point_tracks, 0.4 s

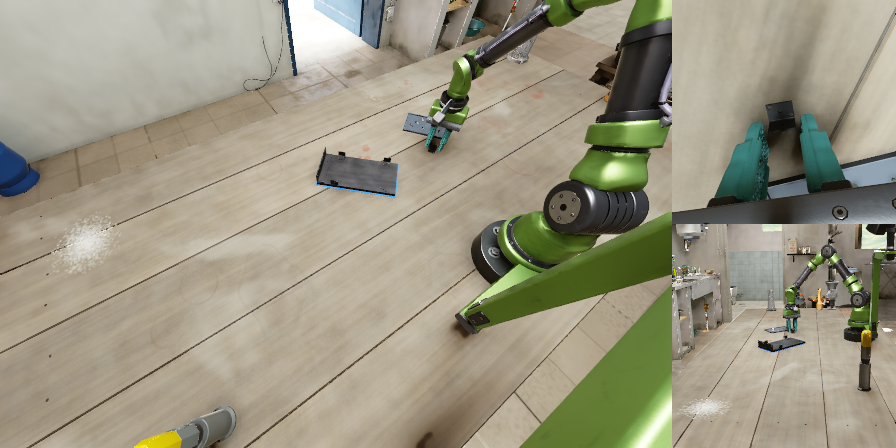R 311 -253 756, -1 54 84, -89 -39 24, 30. Camera 531, 0 -52 -85
0: (449.7, 106.4, 0.655)
1: (441.8, 145.1, 0.750)
2: (426.2, 140.2, 0.762)

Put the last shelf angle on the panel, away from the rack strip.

0: (449.4, 106.9, 0.656)
1: (440.3, 145.1, 0.752)
2: (427.2, 141.0, 0.762)
